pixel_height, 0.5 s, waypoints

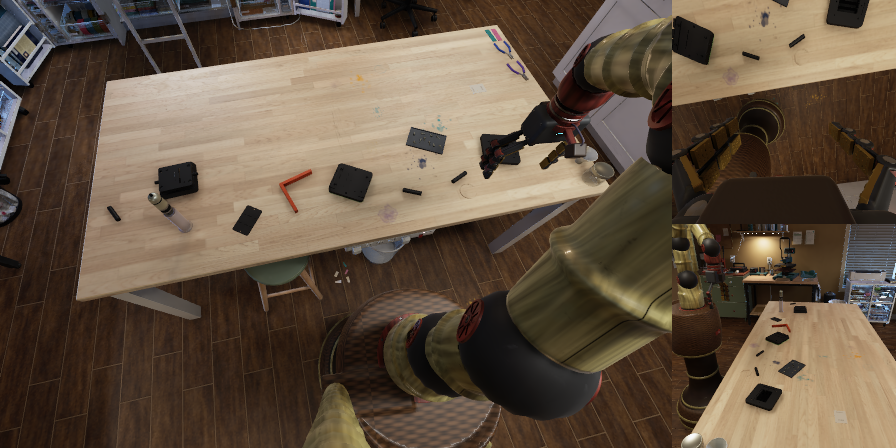R 424 598 421, 0 100 -1, 100 0 9, 132. Base. Camera 964, 0 91 42, 100 0 0

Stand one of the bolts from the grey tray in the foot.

R513168366500500500500 B559383553
